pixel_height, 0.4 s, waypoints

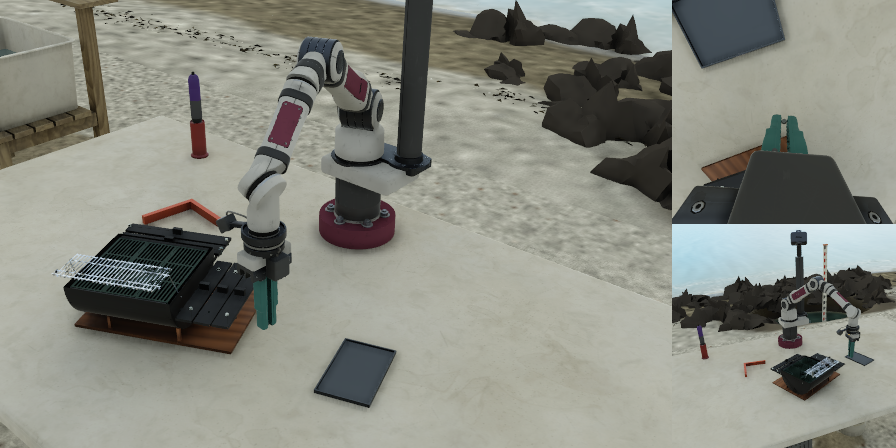R -103 739 1006, 0 100 1, -68 0 -73, 7. Camera 839, 1 49 87, 100 -1 0

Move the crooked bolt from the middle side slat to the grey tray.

R342353073499469499501
